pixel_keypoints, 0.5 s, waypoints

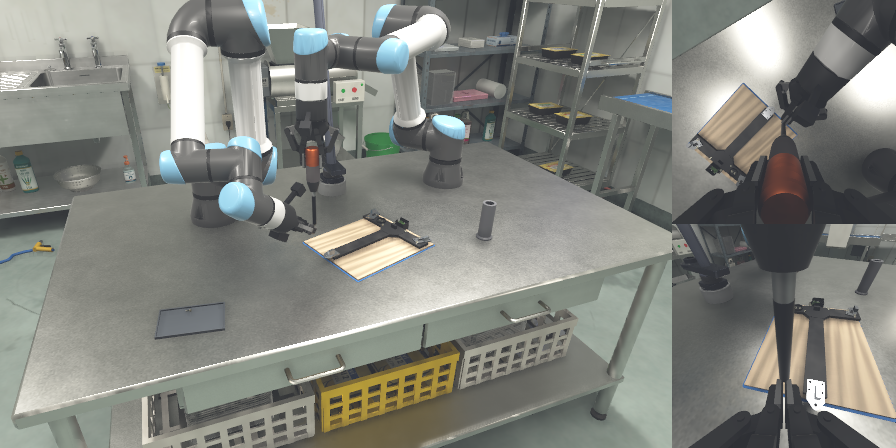R -73 11 1246, 52 22 83, 77 31 -56, 2. L -58 -163 1172, 0 89 46, -99 -6 11, 35. Camera 700, 0 -88 -48

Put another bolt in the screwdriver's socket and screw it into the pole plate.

R444489500470504498474506502 L475329501472402494480401506
